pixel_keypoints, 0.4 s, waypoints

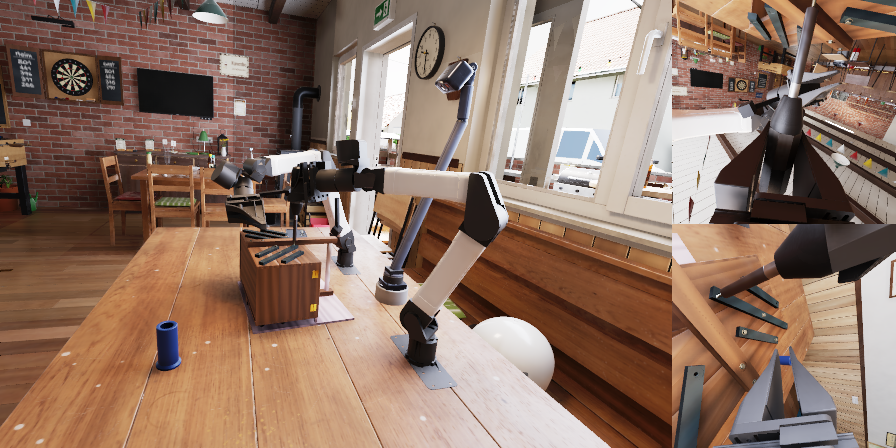R -193 0 937, 24 65 -72, 7 -75 -66, 14. L -109 -69 942, -85 -3 53, -53 17 -83, 34. Camera 483, 7 -97 -24

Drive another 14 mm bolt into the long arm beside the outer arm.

R423459500428508503427489497 L498457496455458501465456491
